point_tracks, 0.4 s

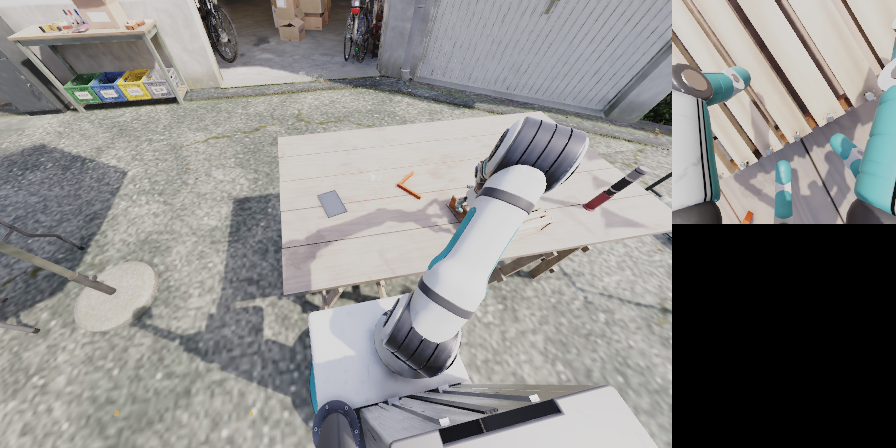R 578 -52 921, 35 46 82, -90 42 14, 99, tips 0 -58 147, 113 -37 129, 34 46 146, -34 45 147, -112 -37 129. Base. Head -11 55. Camera 1573, 0 -58 -82
0: (481.1, 193.8, 0.823)
1: (490.0, 204.0, 0.912)
2: (461.6, 216.5, 0.929)
3: (0.000, -0.058, 0.147)
4: (0.113, -0.037, 0.129)
5: (0.034, 0.046, 0.146)
6: (-0.034, 0.045, 0.147)
7: (-0.112, -0.037, 0.129)
base: (0.000, 0.000, 0.000)
head: (-0.185, 0.954)

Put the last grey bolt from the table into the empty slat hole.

0: (486.6, 186.3, 0.791)
1: (495.3, 197.6, 0.880)
2: (465.6, 210.7, 0.897)
3: (0.000, -0.058, 0.146)
6: (-0.034, 0.047, 0.146)
